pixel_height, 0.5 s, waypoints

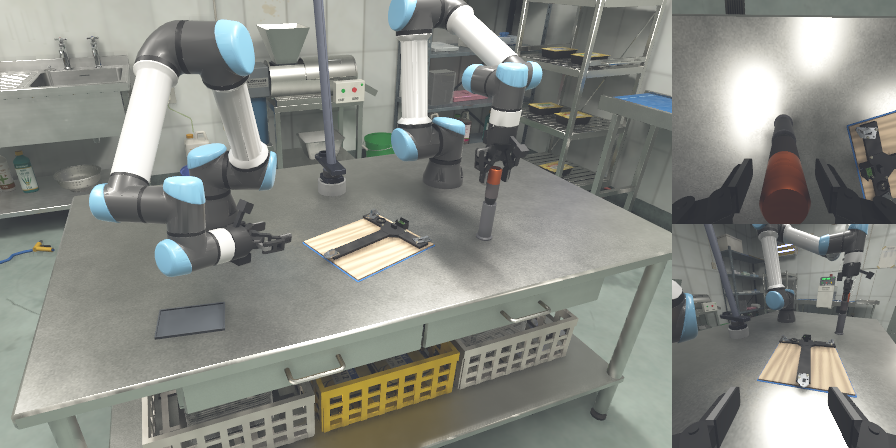R -151 562 996, 62 21 75, 77 0 -64, 85. L 441 506 1213, 0 100 -2, -94 -1 -35, 64. Camera 700, 0 48 88, 100 0 0

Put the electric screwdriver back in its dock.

R273231138500500500500 L498153260500500499521
